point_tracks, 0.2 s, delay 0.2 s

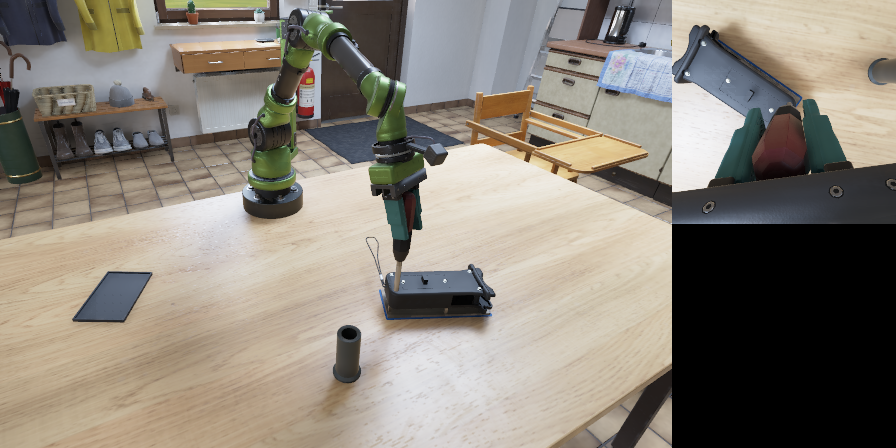R 123 6 733, 21 92 33, -66 38 -65, 34. Camera 584, 3 -86 -52
0: (394.8, 159.1, 0.694)
1: (414.3, 220.5, 0.751)
2: (397.1, 232.5, 0.715)

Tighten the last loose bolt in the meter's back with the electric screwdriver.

0: (396.2, 142.8, 0.678)
1: (410.4, 209.9, 0.726)
2: (404.3, 214.4, 0.712)
